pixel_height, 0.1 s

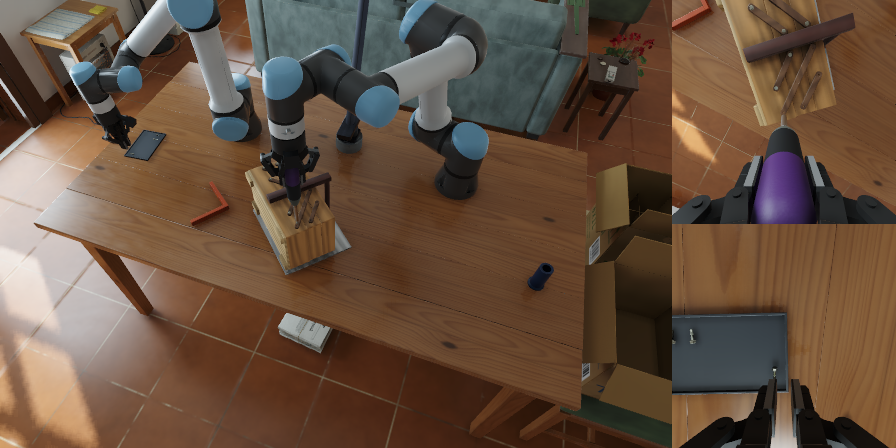R -752 1092 1190, 9 100 -3, -27 0 -96, 12. L -100 776 725, 0 100 0, 98 0 18, 35. Camera 1169, 0 80 60, 100 0 0

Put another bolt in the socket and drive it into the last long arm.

R122142059503501508500 L291176394500500500490
